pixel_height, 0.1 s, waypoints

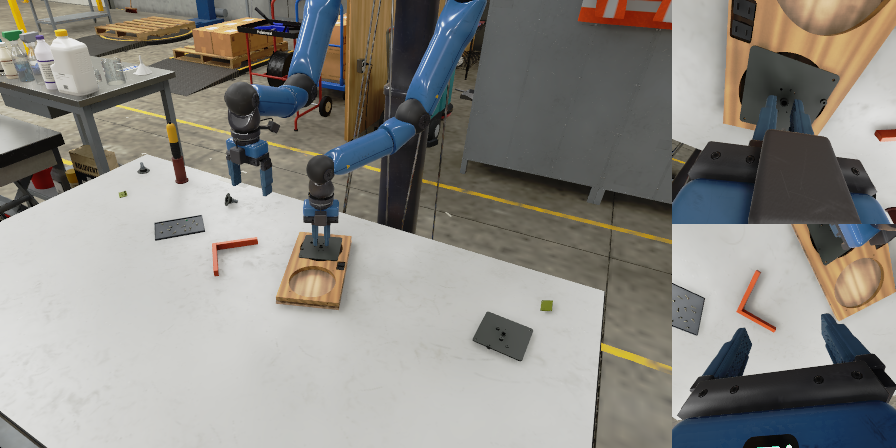R -213 549 1008, 0 100 0, 86 0 -52, 91. L -38 740 1034, -1 100 1, -100 -1 0, 21. Base. Camera 791, 0 55 83, 100 -1 0

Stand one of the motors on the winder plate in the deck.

R245182216500509500492 L320235064500501500500 B500500500
